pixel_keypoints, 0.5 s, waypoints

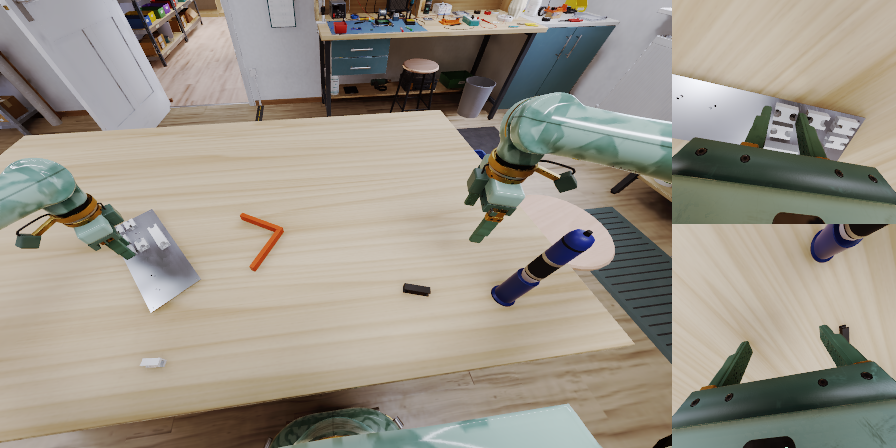R 293 -13 511, 0 63 78, -23 76 -61, 95. L -510 59 579, 0 63 78, -71 -55 44, 35. Base. Camera 520, 0 -63 -78

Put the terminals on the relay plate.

R666423500 L235470449276514458283534456
